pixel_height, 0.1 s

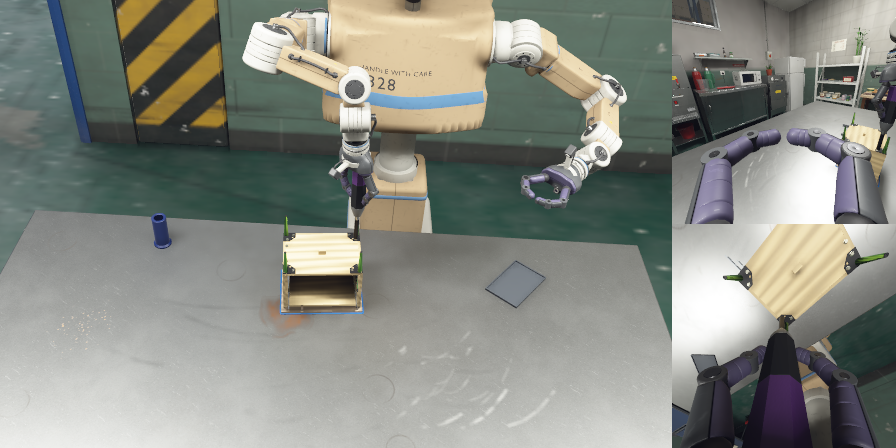R 83 1133 1381, 6 99 9, -73 -1 68, 27, tips 0 -26 146, 0 18 146. L 471 1057 1287, -74 0 -68, -68 -1 74, 5, tips 0 11 130, 0 -11 131. Base. Camera 1416, 2 66 75, 100 -3 0

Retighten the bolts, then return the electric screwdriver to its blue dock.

R356195281500500500485t500526489i500462478 L531199360500500500499t500500500i500500500 B500500500
